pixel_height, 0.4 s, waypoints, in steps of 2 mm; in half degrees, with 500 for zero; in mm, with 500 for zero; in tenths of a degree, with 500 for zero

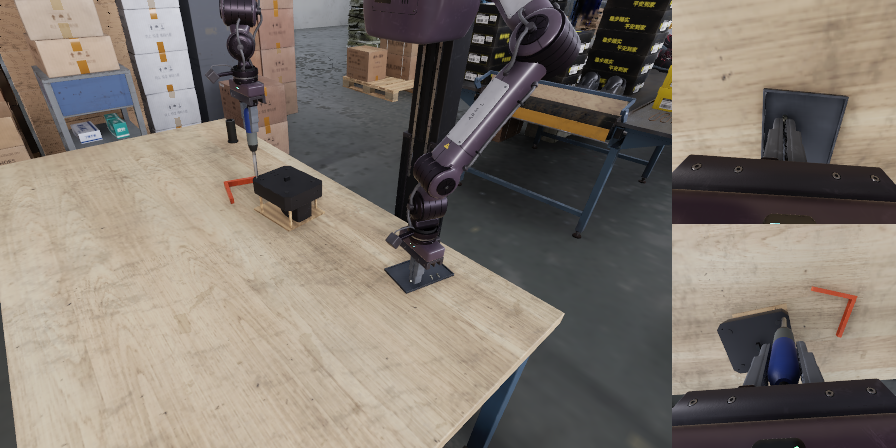R -234 361 1032, 0 100 1, -63 0 77, 30. L 201 619 698, 0 100 0, -46 0 89, 2. Base. Camera 1394, 1 55 83, 100 -1 0

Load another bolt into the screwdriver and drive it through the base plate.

R249124518500500500470 L414276387500500500503 B500500500
